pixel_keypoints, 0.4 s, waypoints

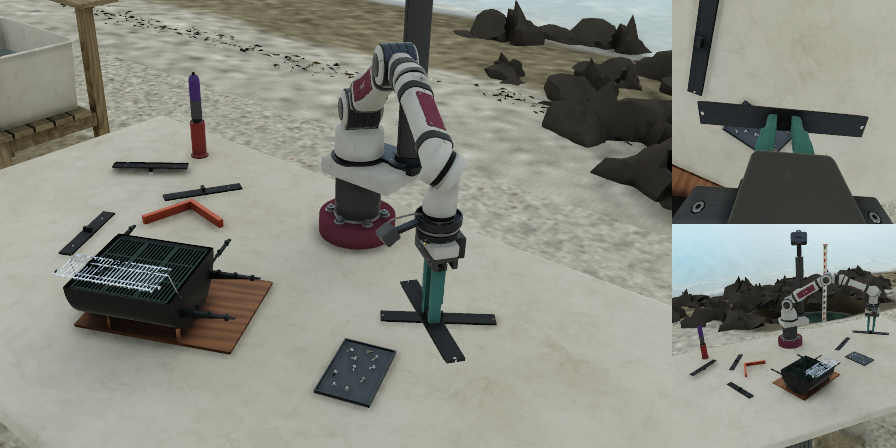R 148 135 1182, -1 87 49, 25 47 -85, 17. Camera 839, 1 -87 -49

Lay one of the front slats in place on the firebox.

R504500504503595498500606509
